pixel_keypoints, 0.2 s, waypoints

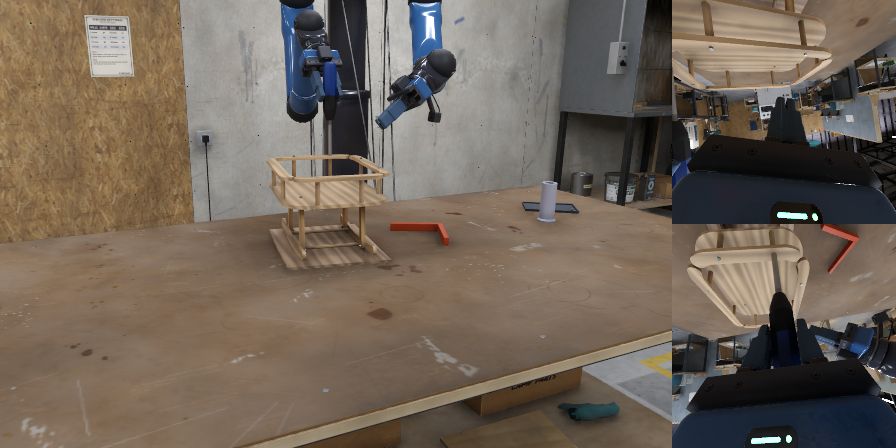R -16 -318 1413, 25 90 -35, 92 -10 38, 36. L 109 -233 1304, -64 67 -36, 45 -5 -89, 2. Base. Camera 406, 0 -96 -26

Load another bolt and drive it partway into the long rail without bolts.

R479247497489305504496304495 L578299500548345502545347497 B500500500
